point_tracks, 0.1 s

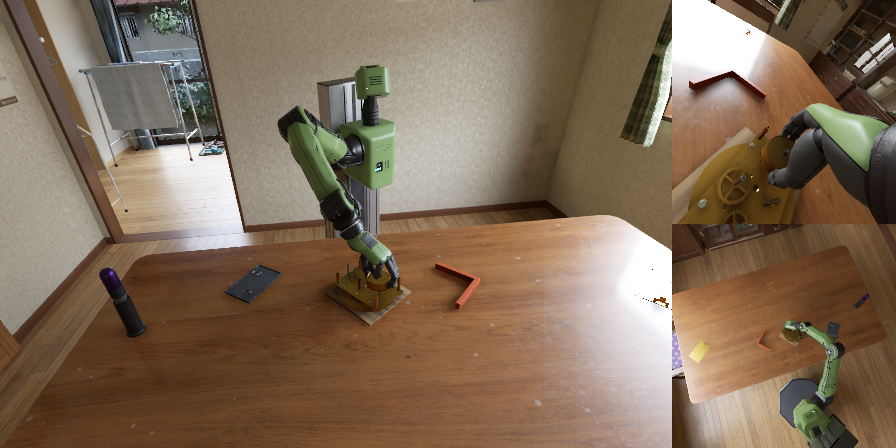R 112 143 932, 10 87 48, 79 23 -57, 53, tips 16 15 125, 24 82 126, 7 82 125, -10 43 56. Base. Camera 1440, -6 -86 -51
0: (375.4, 238.4, 0.874)
1: (365.8, 272.5, 0.953)
2: (389.2, 281.3, 0.911)
3: (0.016, 0.015, 0.125)
4: (0.024, 0.082, 0.126)
5: (0.007, 0.082, 0.125)
6: (-0.010, 0.043, 0.056)
base: (0.000, 0.000, 0.000)

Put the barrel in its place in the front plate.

0: (375.6, 238.4, 0.874)
1: (368.4, 273.4, 0.949)
2: (387.0, 280.3, 0.915)
3: (0.020, 0.062, 0.108)
4: (0.021, 0.057, 0.121)
5: (0.006, 0.058, 0.117)
6: (-0.010, 0.042, 0.056)
